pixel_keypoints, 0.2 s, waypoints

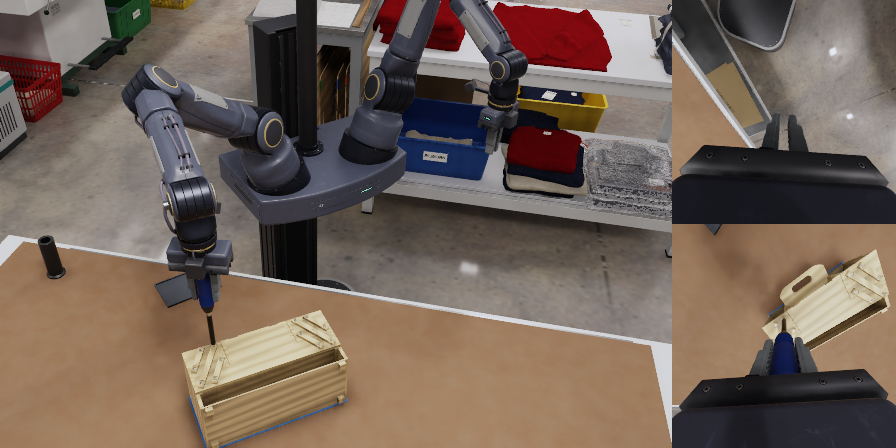R -250 133 1256, -2 78 62, 100 7 -6, 30. L 402 -197 1681, -3 79 61, 67 -44 60, 11. Base. Camera 1186, 2 -79 -62

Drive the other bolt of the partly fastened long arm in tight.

R363531500365601500376603501 L662323500
